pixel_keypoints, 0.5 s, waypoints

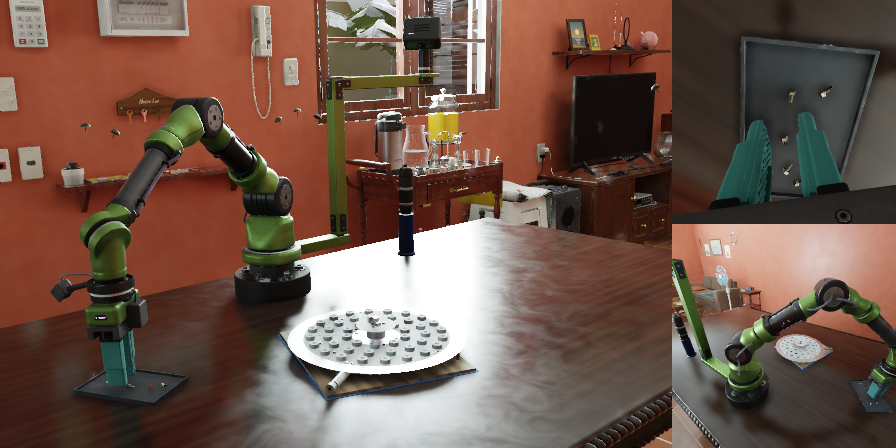R -333 231 1064, 4 98 20, 7 -21 98, 24. Camera 1228, -3 -98 -21

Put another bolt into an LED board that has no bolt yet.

R268610501280728499290711499
